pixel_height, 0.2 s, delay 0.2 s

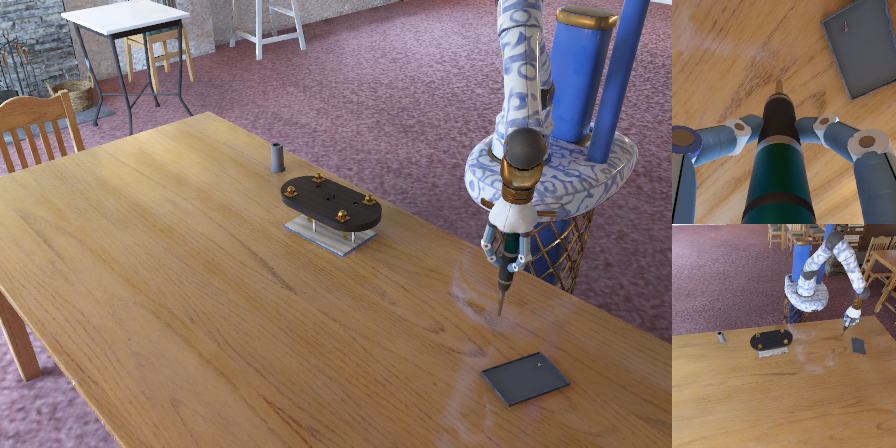R 345 738 1010, 2 100 0, -58 1 -82, 21, tips 0 -25 145, 16 8 146, -12 6 146. Base. Camera 933, 0 54 84, 100 0 0

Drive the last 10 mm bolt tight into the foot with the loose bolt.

R540286180498461499496t498533481i474478478m529475472 B500500500
